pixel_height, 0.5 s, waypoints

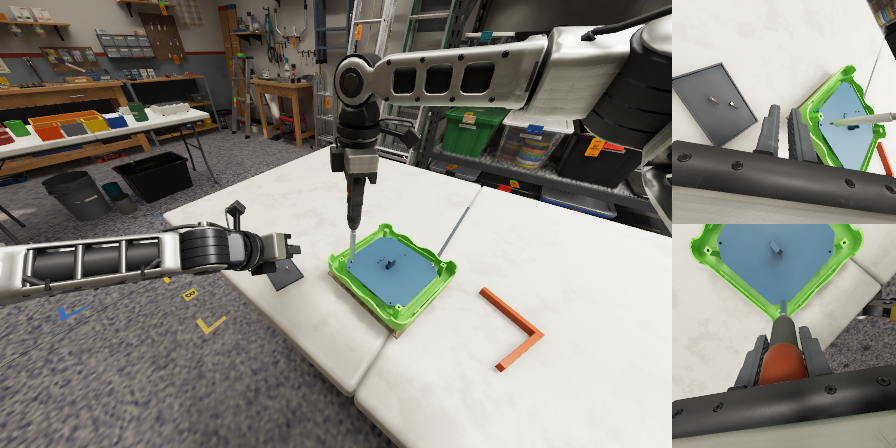R 36 243 374, 0 100 1, 10 1 -99, 35. L -100 366 367, 44 64 64, 89 -42 -19, 11. Base. Head -6 38. Camera 475, 0 62 79, 100 0 0

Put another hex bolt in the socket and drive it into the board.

R353204232500500500466 L288247094441459501500 B500500500 E500500
